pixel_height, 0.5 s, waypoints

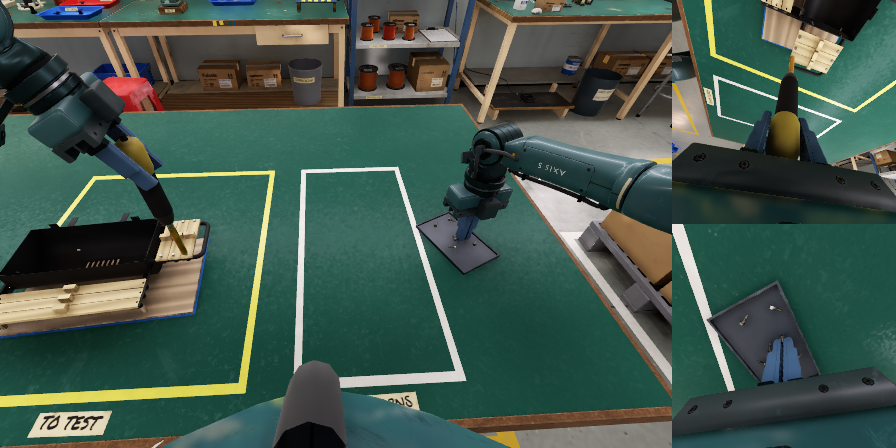R 269 498 469, 0 100 -4, 96 1 27, 2. L -262 269 372, 42 90 9, -22 0 98, 35. Base. Camera 514, 0 71 71, 100 0 0

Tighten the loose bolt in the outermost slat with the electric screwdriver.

R463232015500500500498 L151177233500500500465 B500500500
